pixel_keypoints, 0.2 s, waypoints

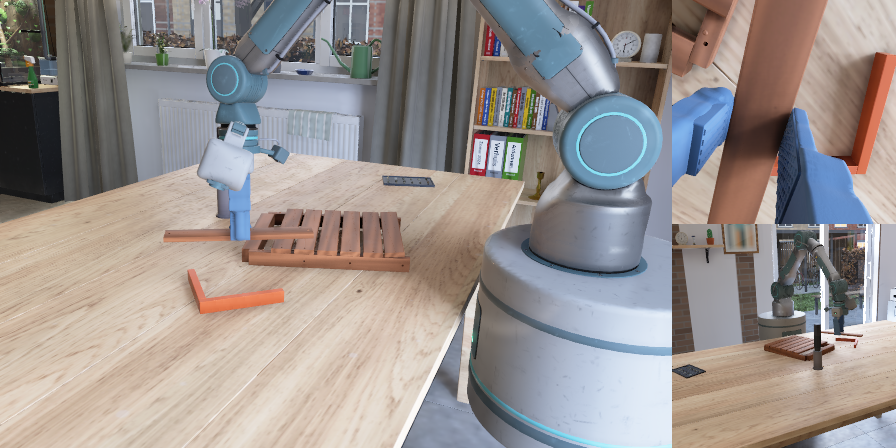R -161 14 947, -2 98 20, 16 20 -97, 34. Base. Camera 405, 3 -95 -32

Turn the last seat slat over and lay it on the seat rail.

R408396537409494531416501547 B500500500
